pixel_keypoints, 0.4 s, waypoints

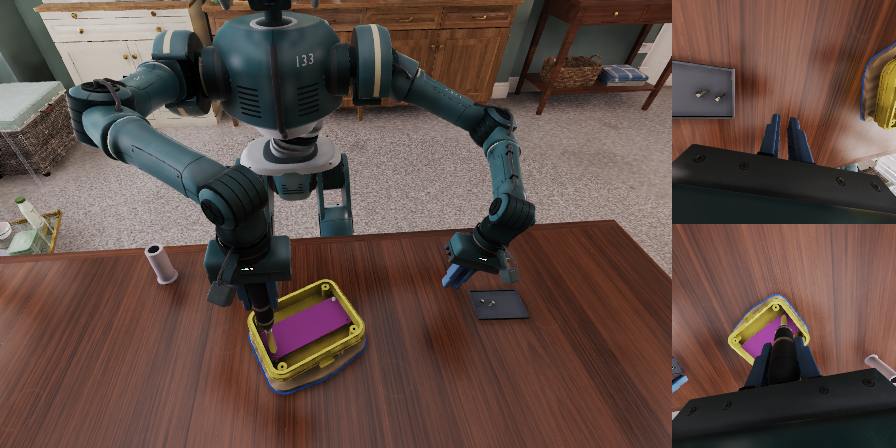R -118 120 562, 1 73 69, -100 6 -5, 30. L 254 127 783, -32 70 64, -95 -25 -20, 12. Base. Camera 1462, 0 -73 -68

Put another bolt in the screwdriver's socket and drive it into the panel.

R411534499431610498419612500 L660542485631593502646601484
